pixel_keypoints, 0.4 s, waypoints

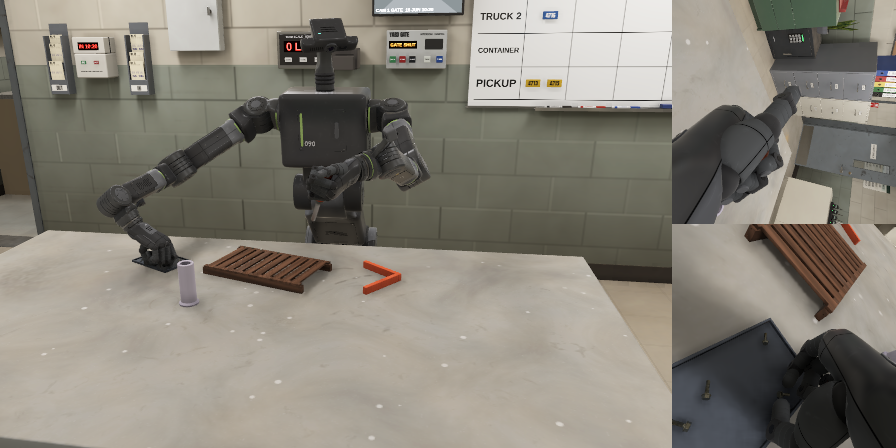R -497 124 1630, 1 95 31, 98 5 -18, 4, tips 18 33 107, 18 61 108, 6 44 74, -10 40 66, -21 39 60. L -78 -117 1220, -96 -25 -16, 11 -81 57, 0, tips 68 -94 80, 22 -40 71, 5 -34 63, -12 -32 62, -28 -42 72. Base. Camera 618, -1 -95 -31

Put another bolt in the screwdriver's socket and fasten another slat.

R320504500321564500327564501t500504500i501492500m500500500r500500499l500501499 L516437500463410500462421500t497499500i501498495m500496495r500497496l500500499 B500500500
